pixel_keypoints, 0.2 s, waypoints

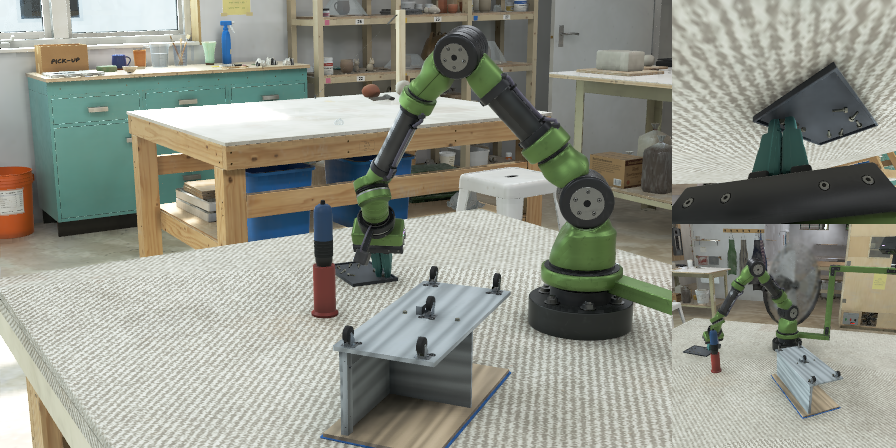R 93 87 1883, 13 68 73, -98 -3 20, 6. Camera 540, -2 -97 -23

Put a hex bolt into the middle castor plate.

R540499499551561500541560499
